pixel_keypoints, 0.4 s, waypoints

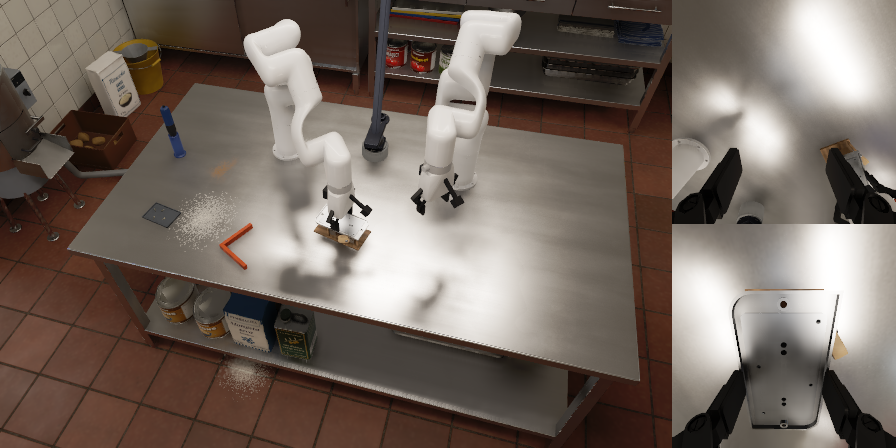R 18 -21 1764, 5 64 76, -50 68 -54, 78. L 288 -64 1605, 4 65 75, -83 44 -33, 84. Camera 2156, -4 -65 -76

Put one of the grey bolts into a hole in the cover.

R491438488502462488484490490 L599423500
